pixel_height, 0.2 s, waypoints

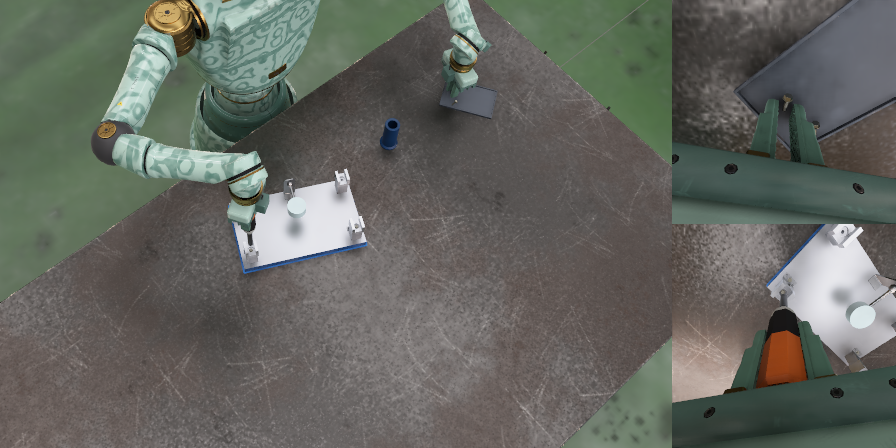R -103 1553 738, 0 100 0, 29 1 96, 30. L 425 1780 1254, 0 100 1, 43 0 -90, 13. Base. Camera 1795, 5 90 42, 100 -6 0

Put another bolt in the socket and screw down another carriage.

R248217242500500500471 L451089014499500501487
